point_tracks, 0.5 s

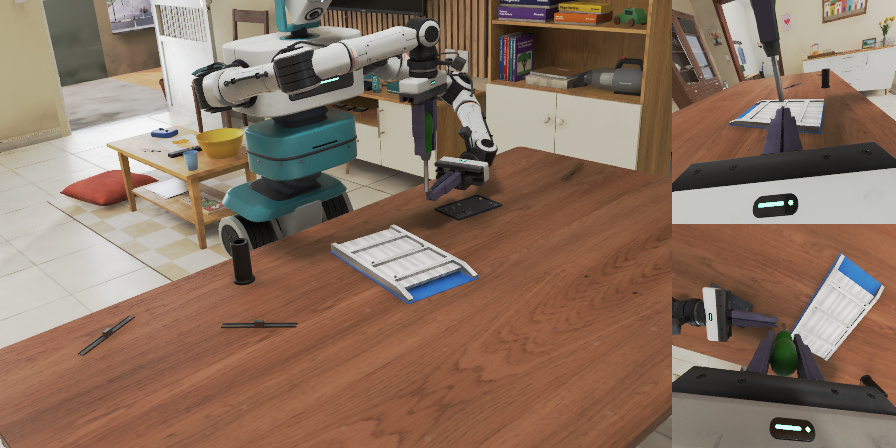R 205 -176 1680, 7 92 39, -61 35 -71, 35. L 232 -71 1750, -60 44 -66, -78 -17 60, 2. Base. Camera 722, -7 -92 -39
0: (423.0, 94.8, 1.634)
1: (430.5, 143.1, 1.700)
2: (418.0, 149.6, 1.661)
10: (456.6, 173.4, 1.830)
11: (427.9, 192.6, 1.757)
12: (435.7, 194.0, 1.744)
base: (0.000, 0.000, 0.000)

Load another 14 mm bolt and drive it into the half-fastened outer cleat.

0: (423.0, 94.5, 1.634)
1: (426.5, 144.9, 1.687)
2: (422.0, 147.2, 1.673)
10: (452.9, 178.4, 1.818)
11: (424.3, 198.1, 1.745)
12: (431.5, 199.4, 1.733)
